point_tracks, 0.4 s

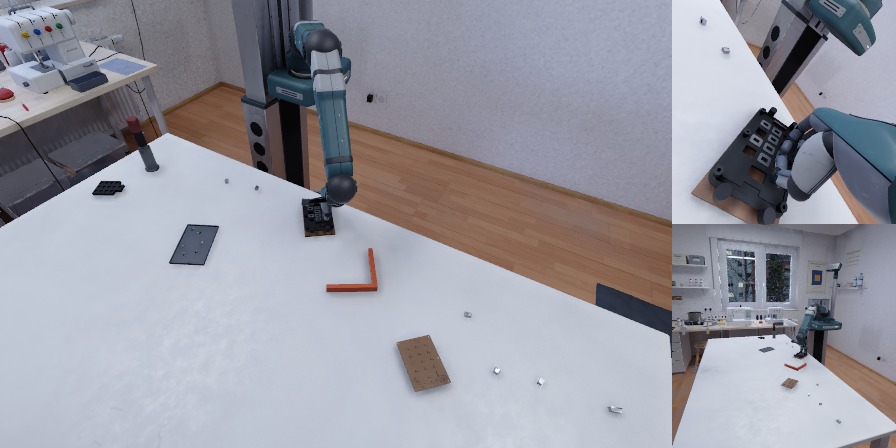R -34 -26 1107, -13 70 70, -5 -71 70, 0, tips 18 34 106, 19 56 108, 7 43 69. Base. Camera 780, 2 -70 -71
0: (328.5, 184.6, 1.023)
1: (324.1, 216.9, 1.100)
2: (323.9, 212.4, 1.114)
3: (0.018, 0.034, 0.106)
4: (0.019, 0.056, 0.108)
5: (0.007, 0.043, 0.069)
base: (0.000, 0.000, 0.000)

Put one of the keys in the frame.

0: (328.4, 184.5, 1.023)
1: (324.1, 217.6, 1.098)
2: (323.8, 211.6, 1.116)
3: (0.017, 0.031, 0.106)
4: (0.018, 0.063, 0.108)
5: (0.007, 0.043, 0.070)
